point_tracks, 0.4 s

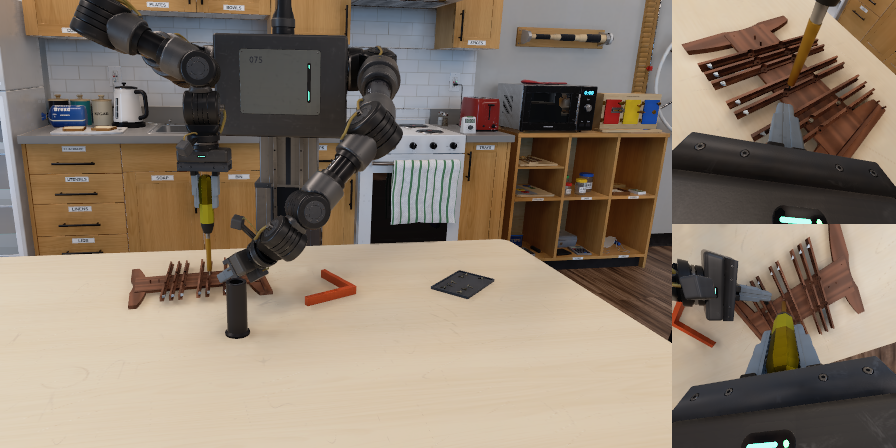R -290 -49 1263, -2 96 27, -100 -2 3, 29. L -254 119 1279, -71 43 56, 52 -22 82, 0. Base. Camera 503, 2 -96 -27
0: (203.1, 147.6, 1.231)
1: (216.4, 201.4, 1.263)
2: (194.8, 200.9, 1.264)
10: (256.5, 254.5, 1.212)
11: (226.1, 274.1, 1.287)
12: (220.1, 276.7, 1.271)
base: (0.000, 0.000, 0.000)

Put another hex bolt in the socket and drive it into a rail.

0: (203.1, 149.7, 1.232)
1: (210.0, 203.3, 1.264)
2: (201.1, 203.1, 1.264)
10: (256.6, 254.4, 1.212)
11: (226.2, 274.0, 1.288)
12: (220.1, 276.6, 1.271)
